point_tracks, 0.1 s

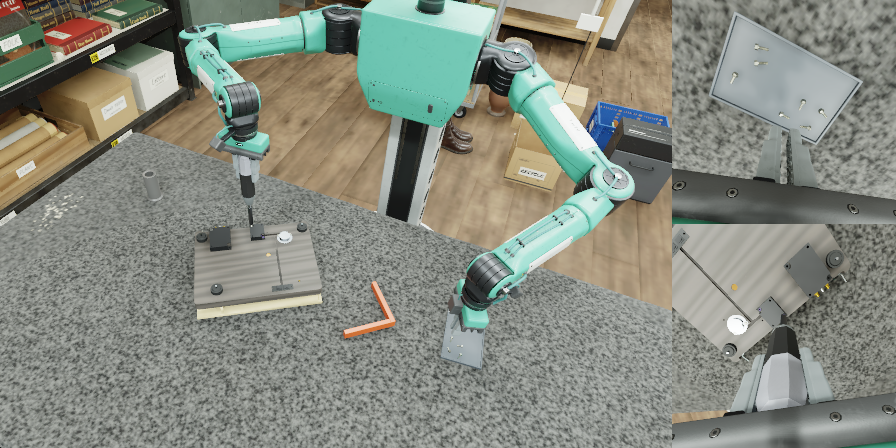R -222 -123 1181, -6 72 69, -94 -26 20, 32. L 284 246 1114, -14 68 72, -2 72 -69, 7. Base. Camera 1751, 6 -72 -69
0: (242.5, 132.9, 1.098)
1: (255.8, 176.3, 1.176)
2: (236.9, 171.2, 1.186)
10: (473.4, 298.4, 1.028)
11: (456.3, 332.2, 1.104)
12: (454.5, 322.3, 1.123)
base: (0.000, 0.000, 0.000)

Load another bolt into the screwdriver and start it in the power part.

0: (242.4, 133.4, 1.098)
1: (253.9, 176.2, 1.178)
2: (238.7, 172.1, 1.186)
10: (472.5, 305.3, 1.035)
11: (458.0, 340.1, 1.109)
12: (457.5, 329.9, 1.129)
